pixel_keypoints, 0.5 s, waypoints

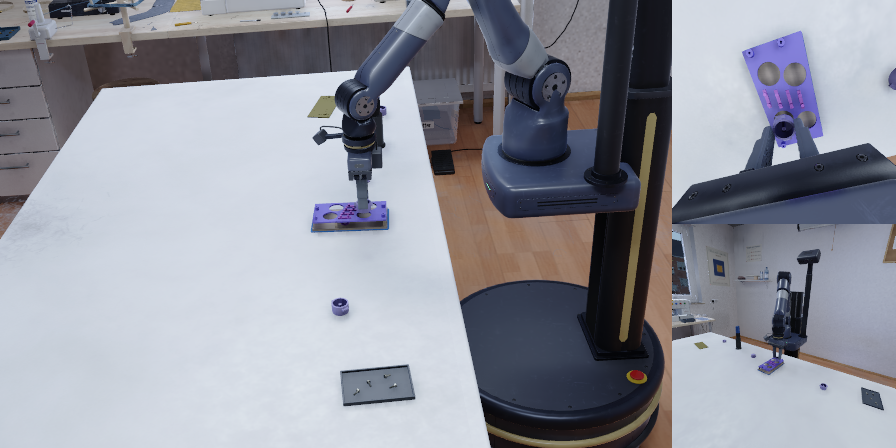R 57 -53 1730, 8 86 51, 5 -52 85, 30. Base. Camera 900, -8 -86 -51

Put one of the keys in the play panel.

R522393504526472511526465496 B500500500
